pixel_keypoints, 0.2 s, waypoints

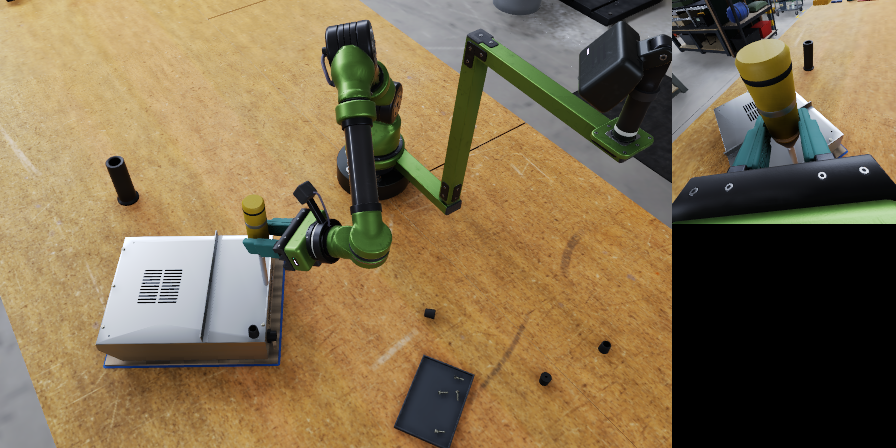R -128 21 1025, -82 -4 58, 44 -68 59, 36. Camera 997, -1 -66 -75

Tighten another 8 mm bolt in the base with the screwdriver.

R481525502420525512426513492
